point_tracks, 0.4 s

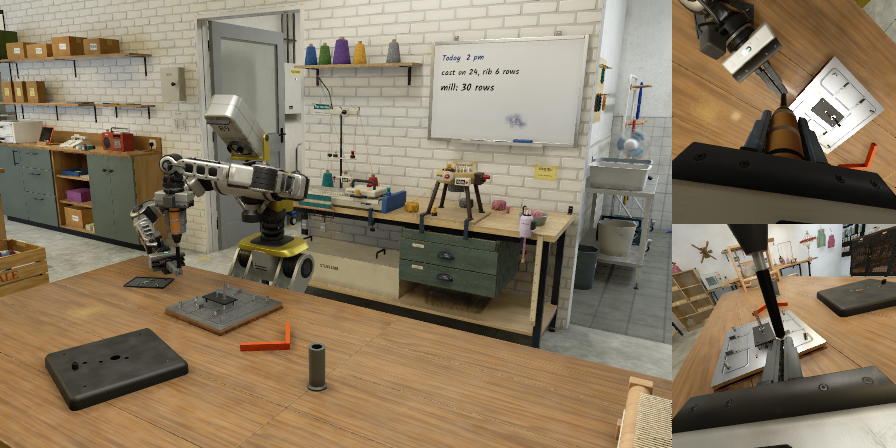R -519 155 1765, 60 33 -73, -79 14 -59, 3. L -512 15 1725, 0 97 24, 98 5 -19, 36. Base. Camera 666, 0 -97 -24
0: (163.5, 256.6, 1.852)
1: (180.3, 269.6, 1.771)
2: (173.6, 270.9, 1.758)
10: (173.0, 190.9, 1.696)
11: (183.6, 228.2, 1.719)
12: (167.6, 227.3, 1.730)
base: (0.000, 0.000, 0.000)

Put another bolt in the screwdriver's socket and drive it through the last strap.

0: (163.5, 256.2, 1.852)
1: (180.0, 269.0, 1.770)
2: (173.9, 270.2, 1.758)
10: (173.3, 192.4, 1.697)
11: (178.8, 229.4, 1.724)
12: (173.1, 229.1, 1.727)
